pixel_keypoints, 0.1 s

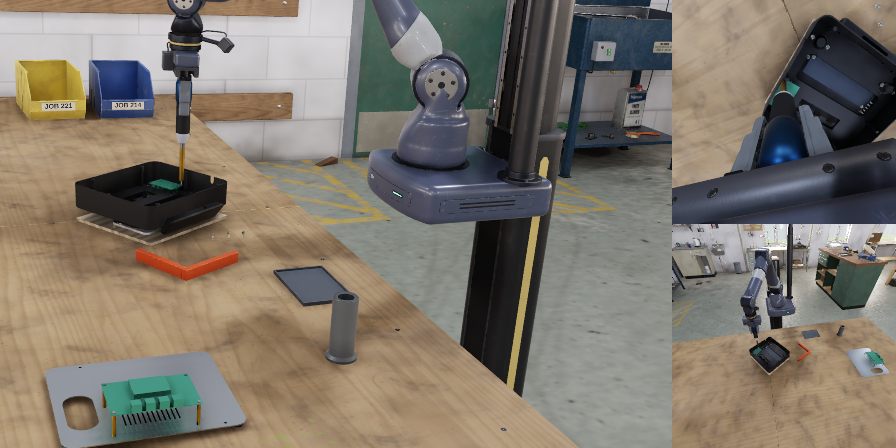R -317 -242 1959, -9 94 33, 25 34 -91, 35. Base. Camera 664, 8 -94 -33

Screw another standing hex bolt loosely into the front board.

R349238500347323492348327508
